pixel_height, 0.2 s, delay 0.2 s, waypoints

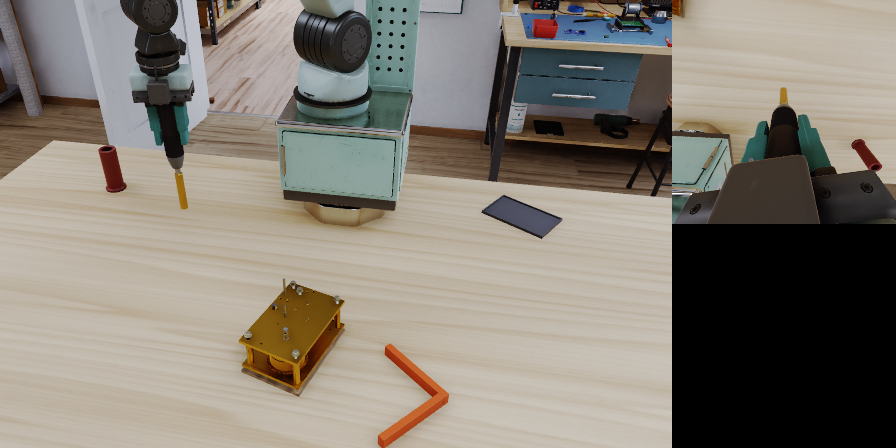R -291 451 940, 0 100 1, -100 0 -7, 33. Camera 719, 0 56 83, 100 0 0

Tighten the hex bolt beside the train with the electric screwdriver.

R204152268500499499467
